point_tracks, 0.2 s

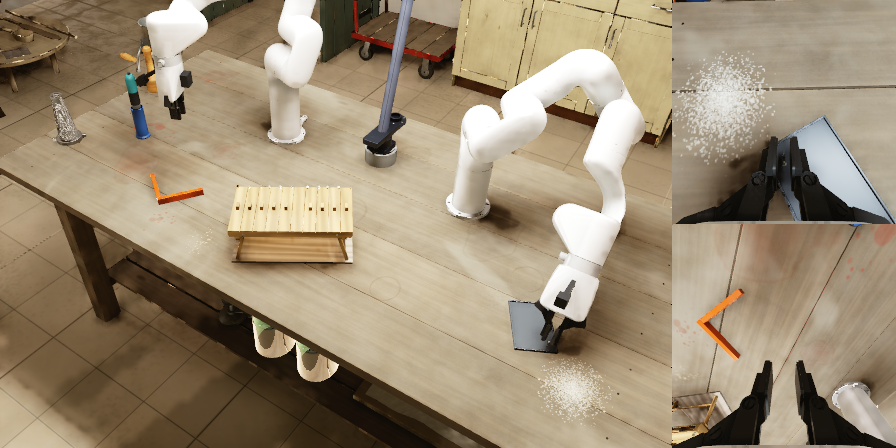R -463 -336 1803, 0 76 65, 19 -64 74, 24. L 481 241 1376, -37 92 11, -81 -38 44, 13. Camera 1126, 0 -76 -65
0: (169.2, 70.0, 1.725)
1: (173.3, 111.7, 1.787)
2: (179.1, 104.1, 1.820)
10: (573.5, 282.2, 1.363)
11: (544.0, 327.8, 1.383)
12: (558.1, 334.6, 1.369)

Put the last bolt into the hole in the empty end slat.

0: (169.2, 70.0, 1.725)
1: (173.3, 111.7, 1.787)
2: (179.2, 104.1, 1.820)
10: (573.2, 283.1, 1.365)
11: (544.6, 329.1, 1.384)
12: (556.9, 335.0, 1.372)
